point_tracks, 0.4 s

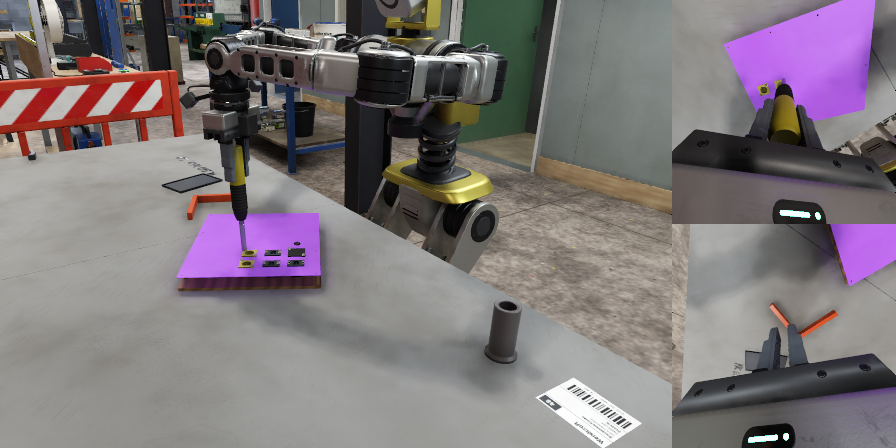R -263 -221 1291, -1 92 39, -29 37 -88, 12. L -188 -98 968, 0 92 39, 45 -35 82, 30. Base. Camera 485, 0 -92 -39
0: (227.5, 87.0, 1.245)
1: (234.0, 134.3, 1.305)
2: (228.1, 137.0, 1.277)
10: (230.7, 107.7, 0.922)
11: (243.9, 168.1, 0.989)
12: (227.7, 175.2, 0.948)
base: (0.000, 0.000, 0.000)

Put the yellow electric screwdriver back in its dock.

0: (227.3, 87.1, 1.244)
1: (233.8, 134.4, 1.305)
2: (227.9, 137.2, 1.277)
10: (230.6, 100.5, 0.916)
11: (241.9, 162.4, 0.980)
12: (228.7, 167.8, 0.946)
